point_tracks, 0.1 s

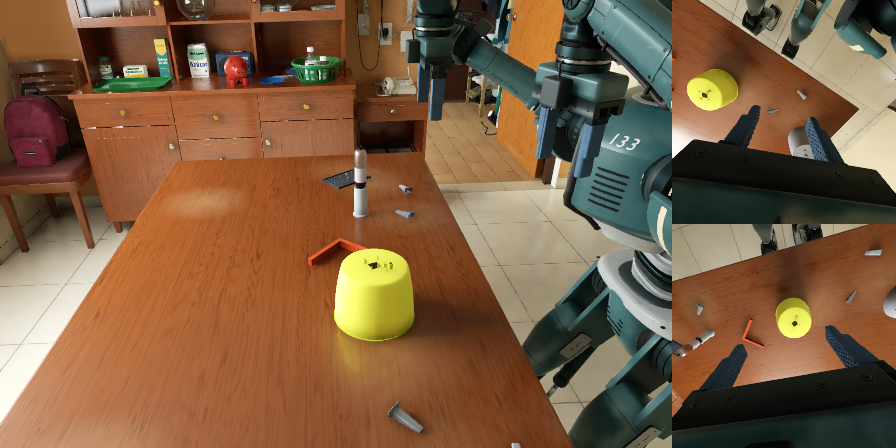R 171 -221 920, 3 88 48, 3 48 -88, 110. L 313 -90 687, 3 88 48, 34 45 -83, 64. Base. Camera 716, -3 -88 -48
0: (432.1, 34.4, 0.862)
1: (421.3, 94.3, 0.977)
2: (435.3, 113.2, 0.863)
10: (580.6, 68.3, 0.629)
11: (585.4, 168.3, 0.652)
12: (541.2, 147.7, 0.722)
base: (0.000, 0.000, 0.000)

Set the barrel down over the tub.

0: (431.9, 34.4, 0.862)
1: (421.2, 94.3, 0.976)
2: (435.1, 113.3, 0.862)
10: (571.7, 83.4, 0.620)
11: (575.6, 180.1, 0.654)
12: (533.3, 165.7, 0.700)
